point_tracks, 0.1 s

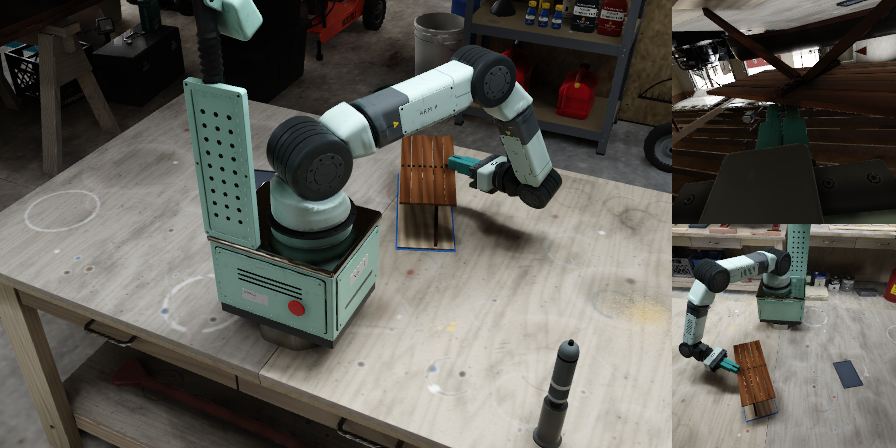R 281 -144 1678, -69 -29 66, -71 40 -57, 6. Camera 1003, -1 -81 -58
0: (497.9, 174.0, 1.598)
1: (458.2, 159.7, 1.685)
2: (451.3, 163.6, 1.670)

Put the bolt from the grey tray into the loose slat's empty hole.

0: (497.8, 174.4, 1.599)
1: (457.4, 160.5, 1.684)
2: (452.1, 163.5, 1.673)
